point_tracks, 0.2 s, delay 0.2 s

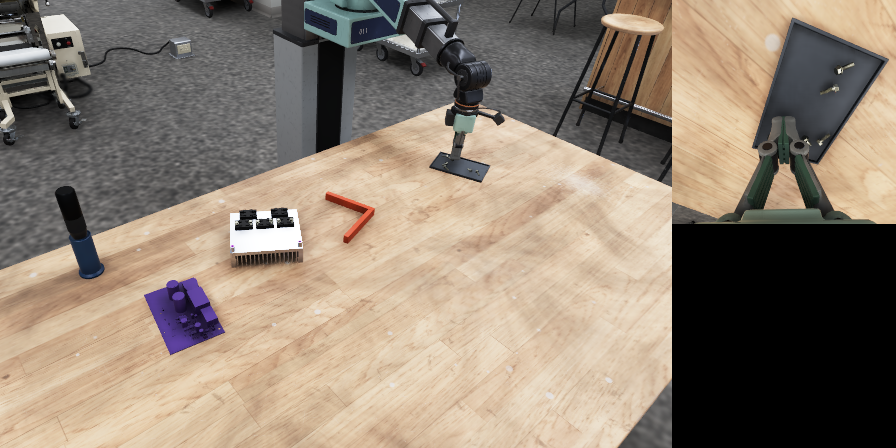R 338 -197 1424, -5 79 61, -11 60 -79, 0. Base. Camera 723, 4 -79 -61
0: (463.3, 113.9, 1.352)
1: (454.5, 151.5, 1.432)
2: (455.1, 155.0, 1.416)
base: (0.000, 0.000, 0.000)

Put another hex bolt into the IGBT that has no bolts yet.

0: (464.0, 114.4, 1.352)
1: (455.2, 151.9, 1.433)
2: (455.8, 155.5, 1.416)
